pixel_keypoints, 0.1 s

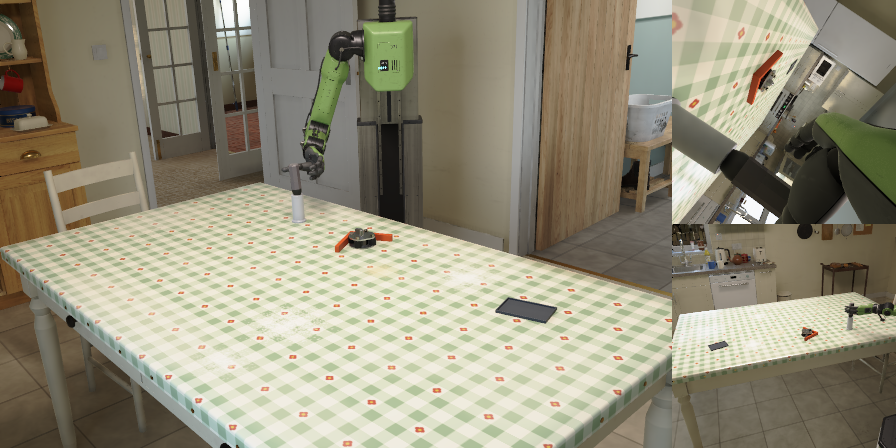R -119 -164 2174, -64 35 -69, 77 22 -60, 96, tips 15 -12 123, 21 106 124, 4 107 126, -13 106 122. Base. Camera 686, -5 -95 -32

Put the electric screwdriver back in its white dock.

R492396508456409506482416509t500500500i500500500m500500500r500500500 B500500500
